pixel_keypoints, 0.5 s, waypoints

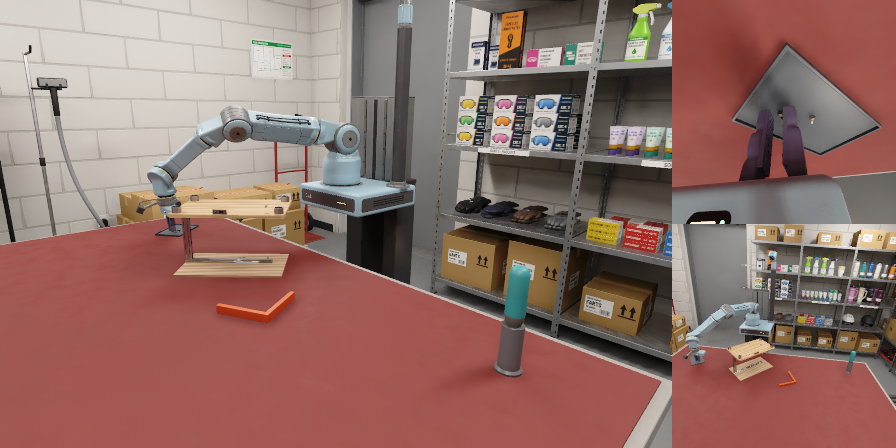R -601 13 1591, 4 95 30, -65 -20 73, 11. Base. Camera 450, 1 -97 -26

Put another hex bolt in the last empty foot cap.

R330459500 B500500500
